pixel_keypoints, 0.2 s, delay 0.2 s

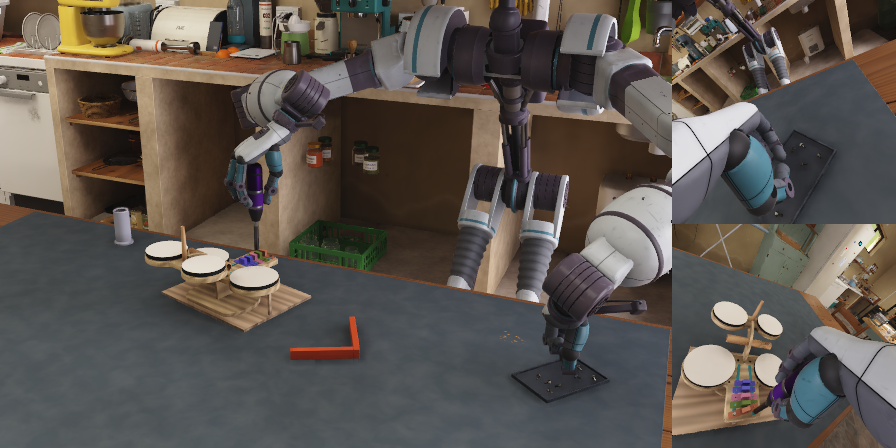R -177 -59 1740, -4 92 38, -94 9 -33, 24, tips 22 36 153, 33 79 154, 9 81 154. L 411 257 1422, 3 92 39, -3 39 -92, 0, tips 24 -45 133, 27 -72 136, 9 -54 93. Base. Camera 1547, 0 -93 -37

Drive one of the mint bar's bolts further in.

R420380502425457502414460501t501523493i498494498m500487495 L730622500i500500500m500499499 B500500500
